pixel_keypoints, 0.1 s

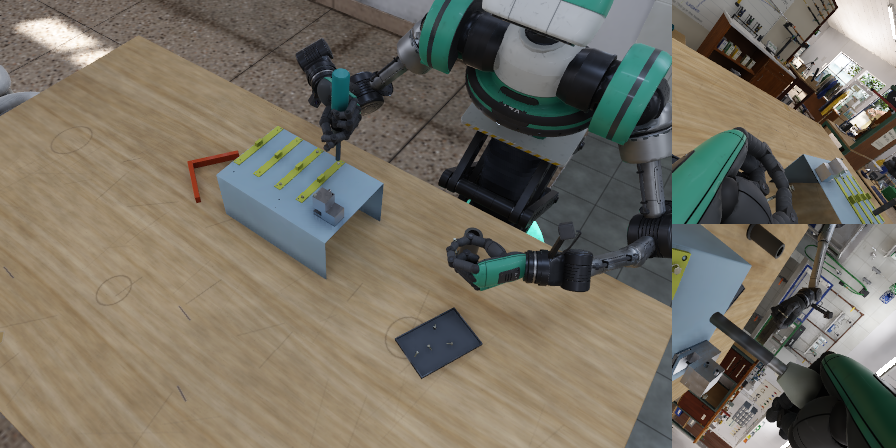R -13 -158 1066, -33 80 -50, 94 34 -8, 0, tips 15 51 120, 23 45 124, 5 37 118, -10 39 72, -22 38 70. L 219 34 1028, -66 -48 57, 74 -54 39, 0, tips 18 -39 106, 19 -52 108, 6 -44 67, -10 -41 60, -21 -40 54. Base. Camera 1013, -1 -62 -78

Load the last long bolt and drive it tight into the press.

R535325464505387465515393464t514525484i491475484m499495496r500501493l502502490 L666584503616522495610531494t500498499i500501499m500500500r500500500l500500500 B500500500
